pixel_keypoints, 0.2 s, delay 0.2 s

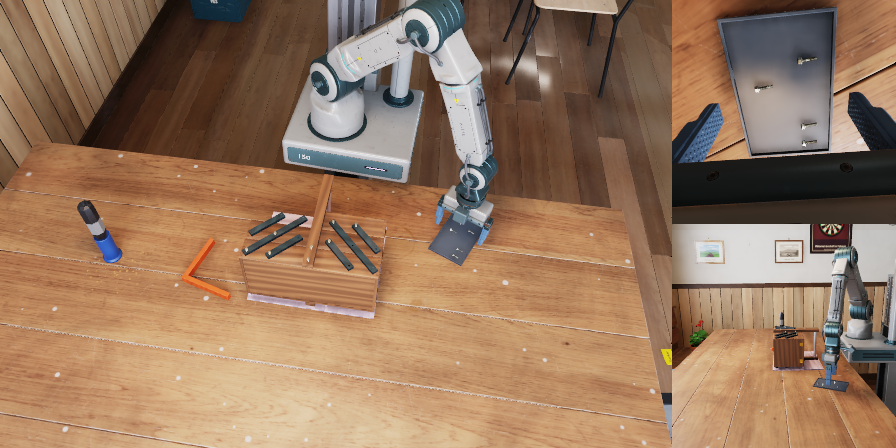R 321 13 1418, -1 60 80, 83 45 -33, 110. Base. Camera 1937, 0 -60 -80

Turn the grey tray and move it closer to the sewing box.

R629472514598499513643531514 B500500500
